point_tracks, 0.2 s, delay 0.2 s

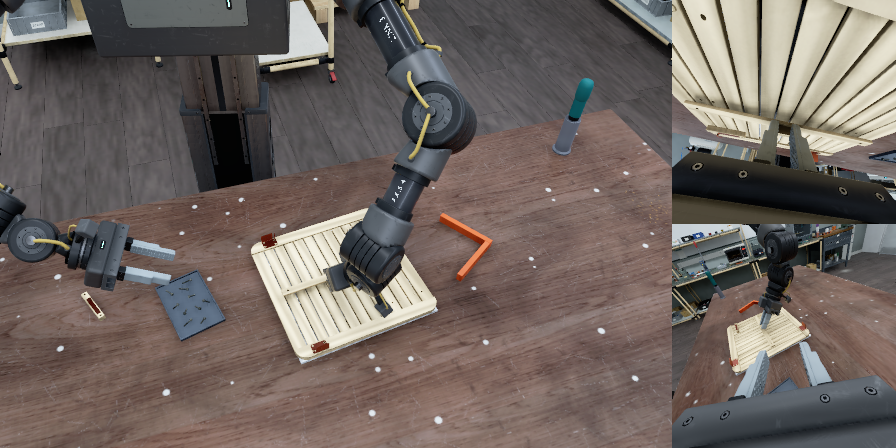R -297 74 1010, 92 23 32, 4 74 -67, 43. L 12 101 1210, -26 11 96, -91 30 -28, 17. Base. Camera 1007, 1 -67 -74
0: (91.7, 250.9, 0.972)
1: (167.0, 251.6, 1.031)
2: (161.4, 280.3, 0.989)
10: (358.0, 269.8, 1.095)
11: (332.8, 274.4, 1.204)
12: (348.7, 268.7, 1.215)
base: (0.000, 0.000, 0.000)

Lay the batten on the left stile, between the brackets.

0: (91.7, 250.8, 0.972)
1: (166.9, 251.5, 1.031)
2: (161.4, 280.3, 0.989)
10: (358.2, 270.1, 1.098)
11: (337.0, 273.9, 1.210)
12: (345.7, 270.8, 1.216)
